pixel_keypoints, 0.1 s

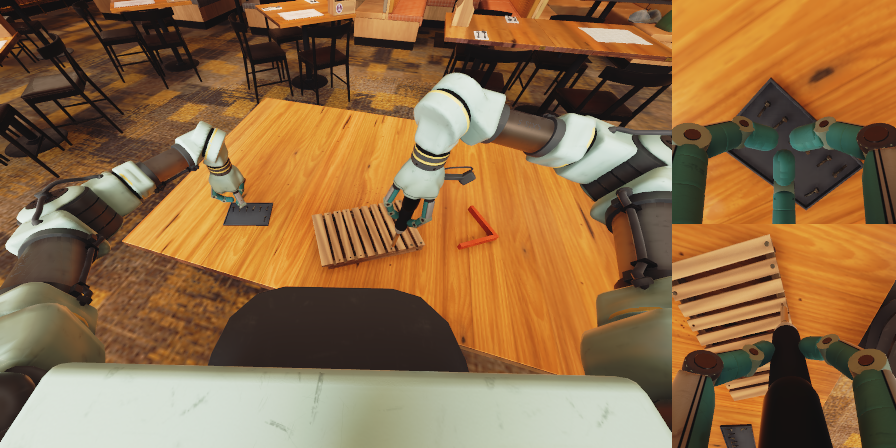R 158 -23 518, -2 60 80, -52 67 -53, 22, tips 0 -17 146, 20 11 147, -16 8 147. L -328 -78 741, -9 50 86, 29 -81 50, 12, tips 0 14 132, 12 -7 133, -12 -7 133. Base. Camera 601, 0 -58 -81

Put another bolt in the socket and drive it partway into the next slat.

R584422502569477494565489509t502517492i471484481m525490484 L389427500404456503397471497t500499500i500500500m500500500 B500500500
